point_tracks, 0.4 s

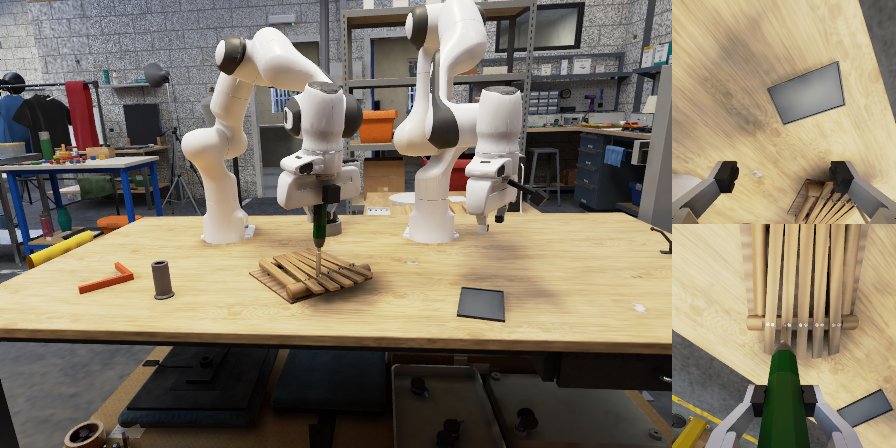R -36 -20 964, -5 92 38, 82 -18 54, 29. L 347 -5 941, 3 96 27, -65 23 -72, 80. Camera 436, -4 -96 -26
0: (320.9, 162.9, 0.918)
1: (310.0, 216.2, 0.951)
2: (328.1, 212.7, 0.977)
10: (494.8, 167.1, 0.909)
11: (482.0, 226.1, 0.905)
12: (499.5, 216.0, 0.978)

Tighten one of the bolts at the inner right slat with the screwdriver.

0: (320.2, 163.8, 0.923)
1: (314.7, 215.8, 0.963)
2: (322.1, 214.3, 0.974)
10: (494.8, 167.0, 0.909)
11: (482.0, 226.1, 0.905)
12: (499.5, 216.0, 0.978)
